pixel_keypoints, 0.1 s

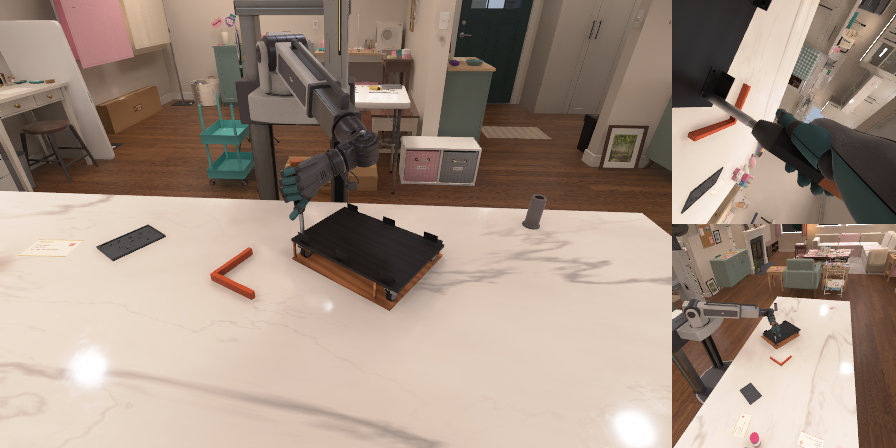R -138 -80 867, -94 12 33, -21 57 -80, 0, tips 64 96 79, 21 40 85, 5 33 79, -11 32 75, -28 38 72. Base. Camera 573, -1 -86 -52

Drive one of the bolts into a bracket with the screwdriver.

R488438503442446502439452502t500499502i500499495m500499493r500500495l500500498
